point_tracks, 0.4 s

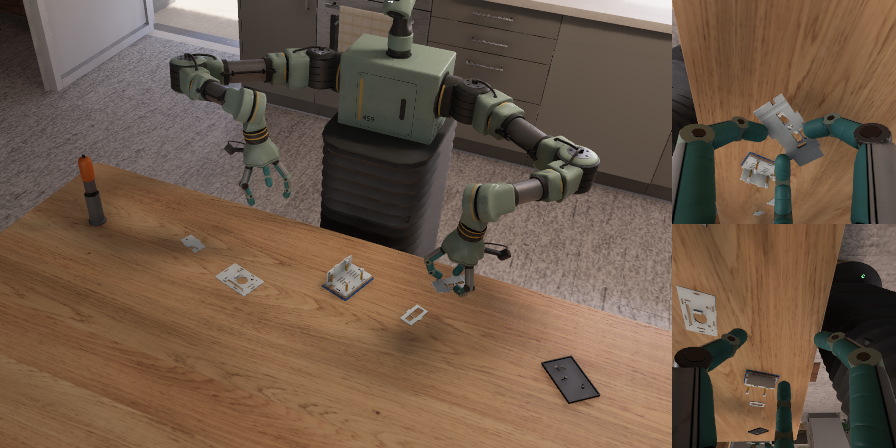R -172 -86 1738, 15 82 56, 79 -44 43, 84, tips 0 -55 149, 41 24 149, -41 24 149. L 261 130 1545, -18 74 65, 35 67 -66, 41, tips 0 31 133, 23 -15 132, -23 -15 132. Base. Camera 1158, 4 -79 -61
0: (258.7, 148.6, 1.671)
1: (251.5, 198.0, 1.715)
2: (284.9, 181.3, 1.760)
3: (0.000, -0.055, 0.149)
4: (0.041, 0.024, 0.149)
5: (-0.041, 0.024, 0.149)
10: (464.5, 242.2, 1.467)
11: (454.8, 289.6, 1.525)
12: (442.6, 270.3, 1.565)
13: (0.000, 0.031, 0.133)
14: (0.023, -0.015, 0.132)
15: (-0.023, -0.015, 0.132)
base: (0.000, 0.000, 0.000)

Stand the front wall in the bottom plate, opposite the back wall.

0: (269.0, 150.7, 1.659)
1: (281.8, 199.8, 1.686)
2: (288.5, 183.3, 1.752)
3: (0.000, -0.045, 0.147)
4: (0.037, 0.021, 0.147)
5: (-0.037, 0.021, 0.147)
10: (432.2, 225.0, 1.516)
11: (412.0, 263.5, 1.588)
12: (401.4, 248.3, 1.606)
13: (0.000, 0.023, 0.129)
14: (0.021, -0.009, 0.130)
15: (-0.022, -0.009, 0.131)
